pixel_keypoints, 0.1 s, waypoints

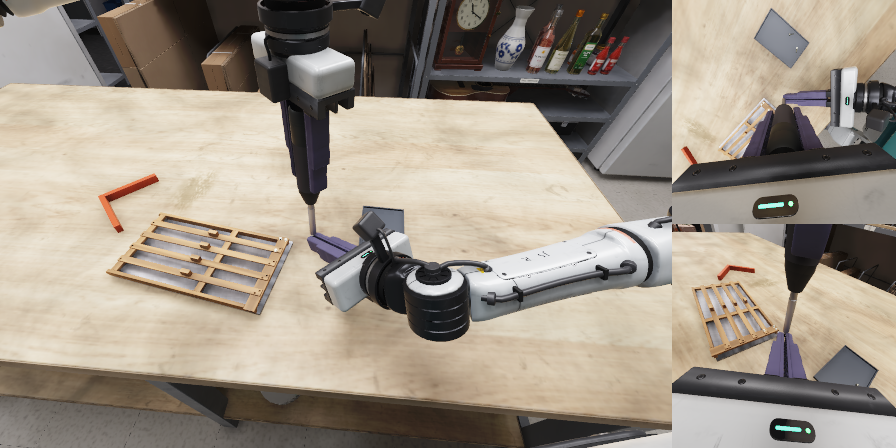R -33 32 522, -53 -19 83, 80 -45 41, 3. L -39 -71 425, -1 67 74, 61 59 -53, 36. Base. Camera 499, 0 -67 -74

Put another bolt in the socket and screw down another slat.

R524577538473529502487518506 L464304506480441511462416498 B500500500
